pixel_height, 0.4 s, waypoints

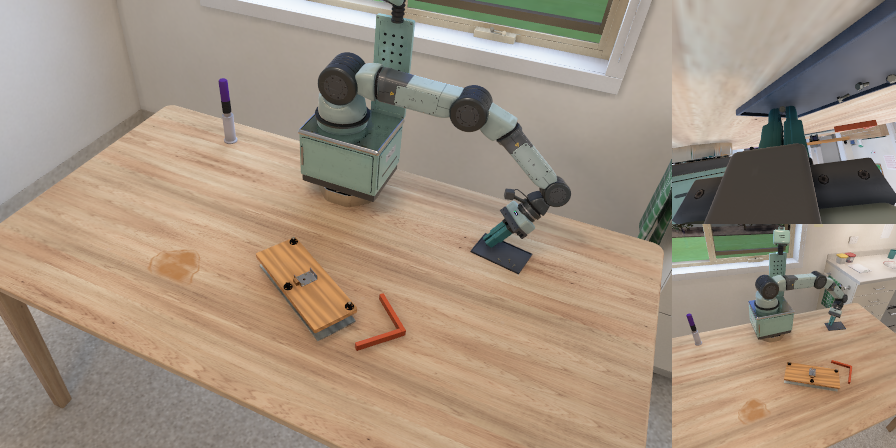R 457 1137 1228, -69 71 -14, 20 0 -98, 7. Camera 1160, 1 66 75, 100 -1 0

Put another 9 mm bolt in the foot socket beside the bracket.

R489239024500500500497
